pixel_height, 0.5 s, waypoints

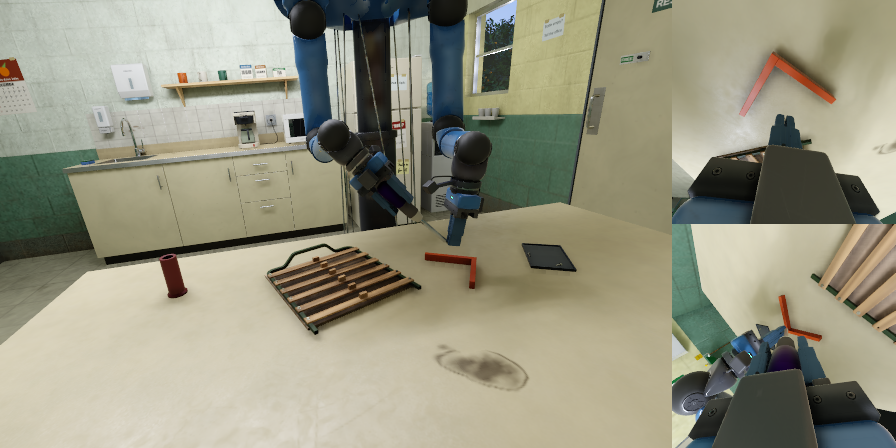R 136 218 725, 65 73 -18, -67 68 31, 39. L 267 324 731, -15 99 -1, -1 -1 -100, 2. Base. Camera 412, -3 33 94, 100 8 0

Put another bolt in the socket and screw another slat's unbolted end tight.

R399203193500500500491 L454239089501500501498 B500500500
